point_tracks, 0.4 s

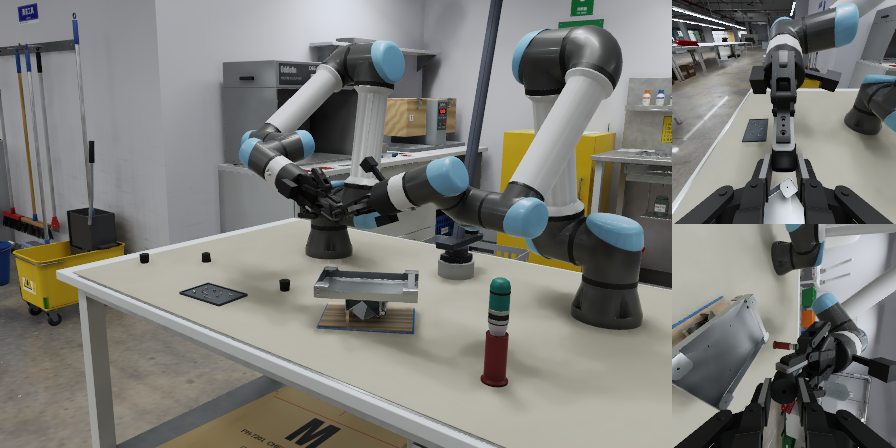R -14 -39 1358, 71 50 -50, 29 -85 -45, 26. L 24 -26 1328, -71 24 66, 64 -17 75, 25. Camera 503, 0 -98 -22
0: (293.9, 181.6, 1.418)
1: (326.2, 214.8, 1.368)
2: (332.0, 197.4, 1.347)
10: (386.9, 196.8, 1.249)
11: (352.1, 209.8, 1.345)
12: (339.4, 212.9, 1.312)

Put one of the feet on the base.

0: (294.0, 181.5, 1.418)
1: (324.8, 218.8, 1.373)
2: (333.4, 193.1, 1.342)
10: (386.6, 196.8, 1.249)
11: (348.6, 210.5, 1.337)
12: (342.9, 211.9, 1.322)
